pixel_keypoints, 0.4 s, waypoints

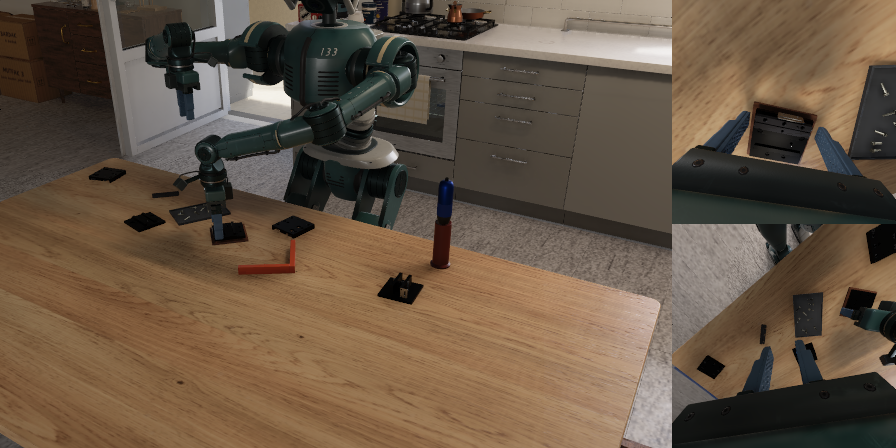R -406 -301 1781, 1 89 45, 59 36 -73, 32. L -307 5 1690, 0 90 44, -24 -43 87, 91. Base. Camera 1551, 0 -89 -45

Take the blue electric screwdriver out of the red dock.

R346269500 L379396477382450479384477477 B500500500
